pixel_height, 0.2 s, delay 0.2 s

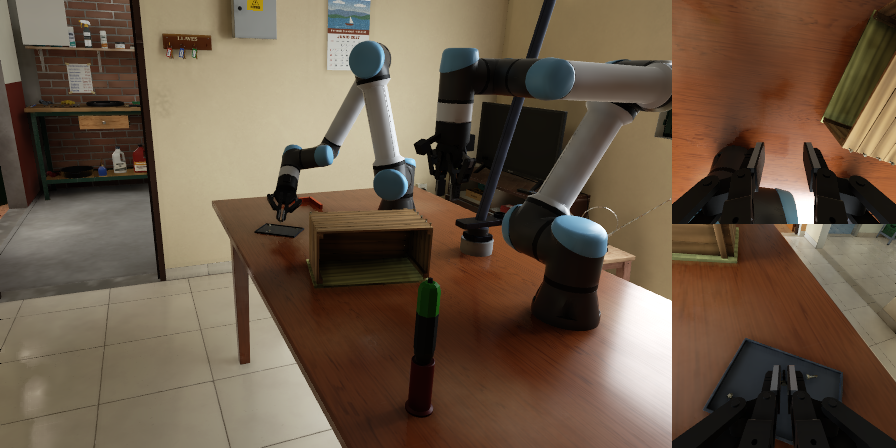R -179 502 1616, -8 63 -77, -99 -14 -1, 6. L 259 260 1067, 1 100 0, -49 0 87, 39. Camera 561, 1 31 95, 100 -2 0

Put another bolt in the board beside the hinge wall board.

R274211081517449543501 L447187300500500500500
